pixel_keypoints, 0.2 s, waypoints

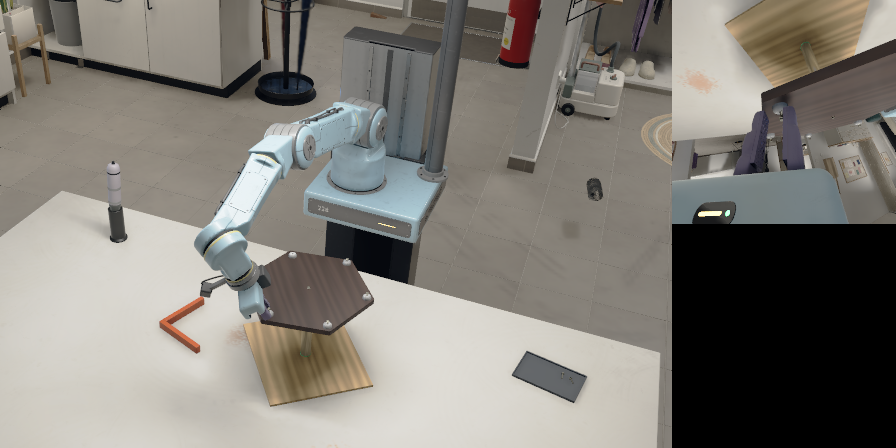R -148 169 1618, 37 67 64, -16 -63 76, 18. Base. Camera 1266, 6 -83 -56

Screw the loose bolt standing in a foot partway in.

R410557501430628499428607502
